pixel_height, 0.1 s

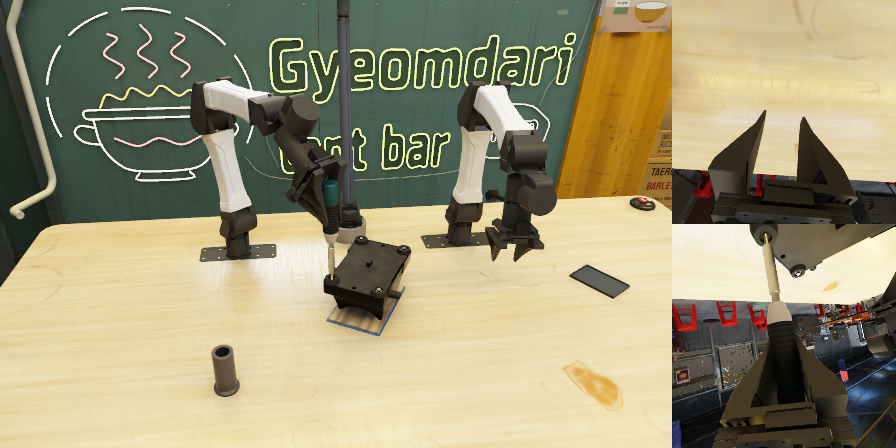R -8 508 915, 56 56 -61, 74 0 68, 31. L 377 640 986, -1 99 -16, 100 0 -2, 45. Camera 761, 0 49 87, 100 -1 0

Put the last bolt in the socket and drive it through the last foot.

R330219252500500500489 L503255121500500500500
